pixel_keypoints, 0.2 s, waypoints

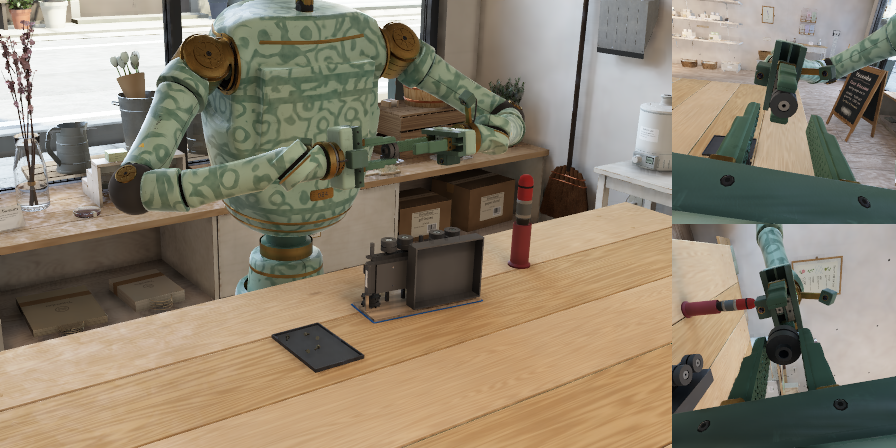R 98 -138 1623, 84 -17 52, -6 -97 -22, 29. L 141 -146 1651, -84 17 -52, -54 -15 82, 46. Base. Camera 680, 1 -95 -32

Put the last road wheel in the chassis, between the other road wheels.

R498402500551405499550374501 L617374498
